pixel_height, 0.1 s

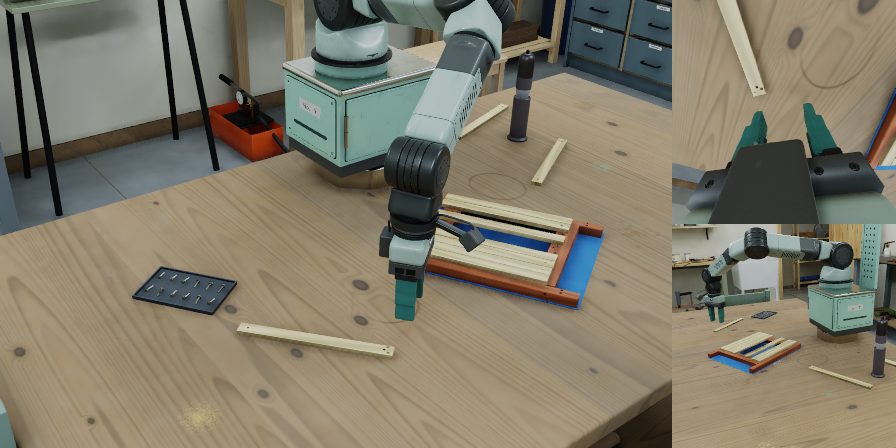R 110 700 980, 0 100 1, 28 -1 96, 50. Camera 778, 0 50 87, 100 0 0

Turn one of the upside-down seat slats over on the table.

R393316064499498500500
